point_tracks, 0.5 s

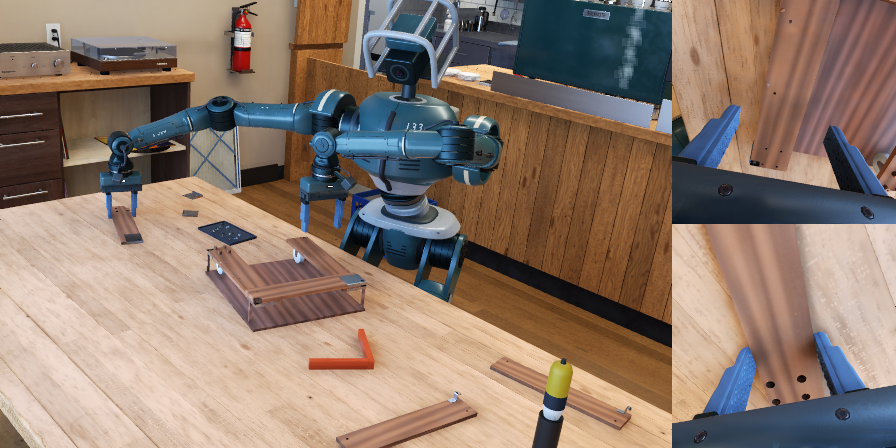R -621 -31 2136, -8 93 36, -92 7 -39, 55. L -36 2 1804, -8 93 36, -87 11 -47, 80. Base. Camera 803, 8 -93 -36
0: (120.0, 172.8, 2.092)
1: (134.2, 211.4, 2.150)
2: (107.4, 213.0, 2.121)
10: (324.1, 177.1, 1.760)
11: (302.1, 225.9, 1.780)
12: (338.2, 221.5, 1.828)
base: (0.000, 0.000, 0.000)

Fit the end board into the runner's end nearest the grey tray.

0: (121.9, 158.1, 2.067)
1: (134.5, 197.7, 2.124)
2: (110.8, 198.9, 2.098)
10: (326.7, 148.6, 1.735)
11: (304.3, 198.4, 1.756)
12: (340.7, 194.7, 1.803)
